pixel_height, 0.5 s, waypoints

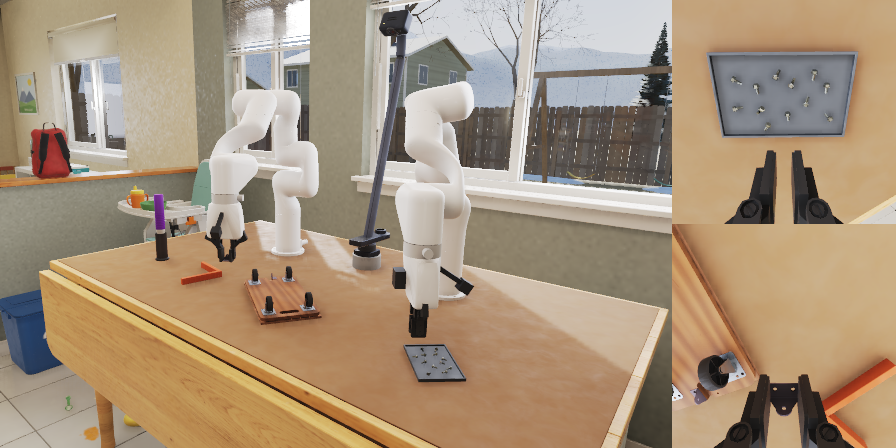R -313 385 1339, 0 100 0, -100 0 6, 22. L 178 409 918, 0 100 0, 6 0 -100, 12. Camera 500, 0 21 98, 100 -2 0

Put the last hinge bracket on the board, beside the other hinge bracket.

R247250111500573499494 L417323091500500500500
